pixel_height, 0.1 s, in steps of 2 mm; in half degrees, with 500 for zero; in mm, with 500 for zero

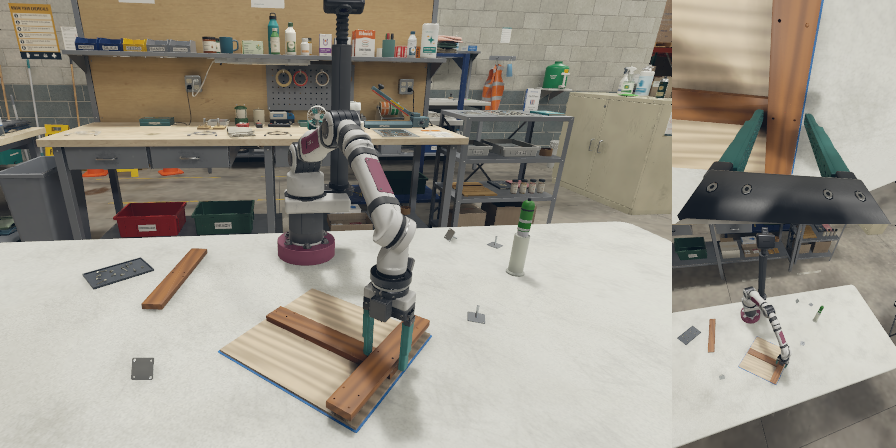R 98 484 595, 0 100 1, 82 0 -57, 60. Camera 1278, 1 36 93, 100 -2 0

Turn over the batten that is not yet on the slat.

R384353398
